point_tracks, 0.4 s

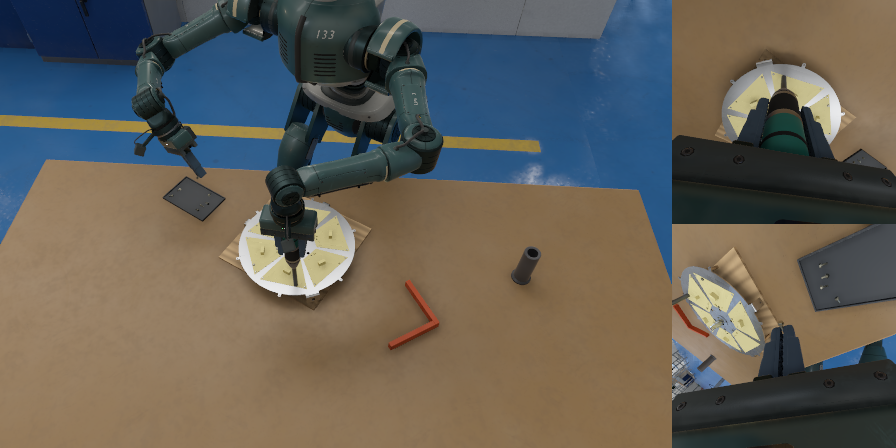R -350 -134 1407, 46 73 51, -58 -18 79, 2. L -96 56 1194, 0 61 79, -99 -13 10, 36. Base. Camera 1173, 0 -61 -80
0: (170.3, 133.0, 1.346)
1: (200.5, 171.4, 1.399)
2: (197.3, 170.4, 1.416)
10: (287.1, 214.4, 1.099)
11: (278.3, 247.0, 1.196)
12: (303.5, 250.3, 1.191)
base: (0.000, 0.000, 0.000)

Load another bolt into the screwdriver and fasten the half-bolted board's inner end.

0: (182.0, 132.7, 1.365)
1: (218.1, 166.5, 1.399)
2: (213.3, 170.0, 1.410)
10: (287.2, 215.9, 1.102)
11: (281.6, 248.5, 1.199)
12: (300.6, 251.0, 1.195)
